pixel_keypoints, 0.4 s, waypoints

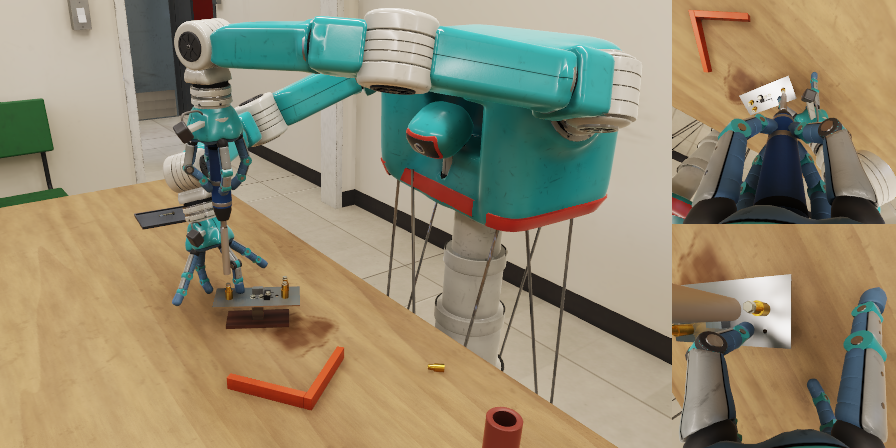R -201 113 1076, 25 96 13, -68 8 73, 86, tips 0 -50 123, 92 0 112, 0 49 123, -96 0 109. L -183 -61 949, 1 92 39, -89 19 -41, 22, tips 0 15 120, 18 0 121, 0 -20 122, -17 0 122. Base. Camera 1315, 1 -92 -38

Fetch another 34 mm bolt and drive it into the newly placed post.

R369498501403595504373594500t500503499i504500496m500500500r500500500 L377326500376442503391437496t500476483i462500469m500539468r539500466 B500500500
